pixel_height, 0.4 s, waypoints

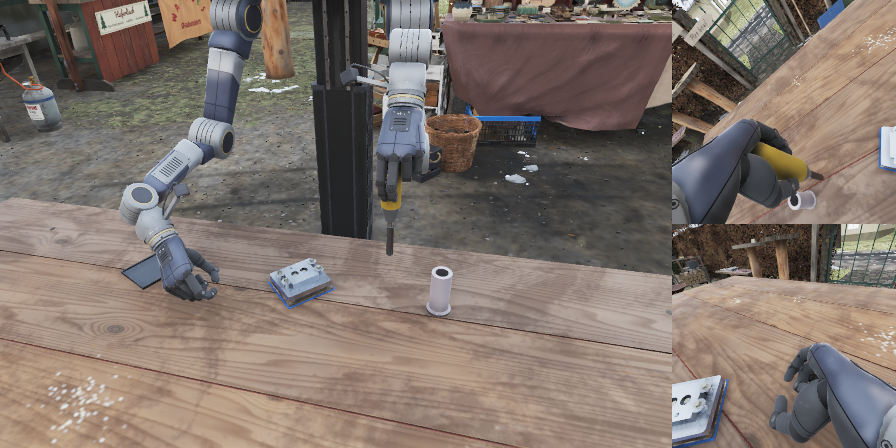R -260 607 730, 67 74 6, 9 0 -100, 11, tips 17 28 107, 18 65 108, 7 43 74, -10 40 66, -21 39 60. L 82 394 730, 3 100 3, 25 -4 97, 28, tips 15 -24 124, 23 -67 125, 7 -67 125, -11 -43 56, -22 -42 51. Base. Camera 662, -2 54 84, 100 4 0

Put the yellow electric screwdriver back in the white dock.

R217287054500500500499t500500500i499500500m500500500r500500500l499500499 L433192262500479501484t503469489i499515496m500512495r500500500l501501501 B500500500
